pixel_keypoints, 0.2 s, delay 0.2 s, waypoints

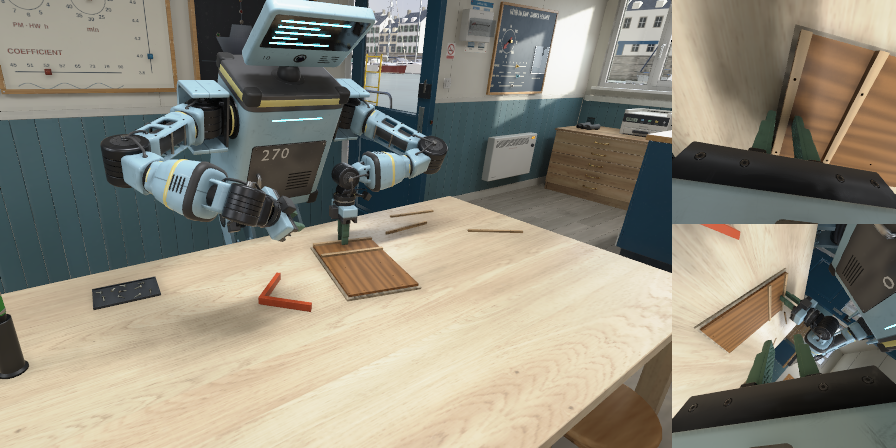R -97 -8 986, 39 14 91, -49 -81 33, 28. L 23 48 1329, -3 93 37, 33 36 -87, 24. Base. Camera 1321, 3 -93 -37

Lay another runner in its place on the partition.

R432482500463506500454482500 L508462496510520493505511499 B499500500
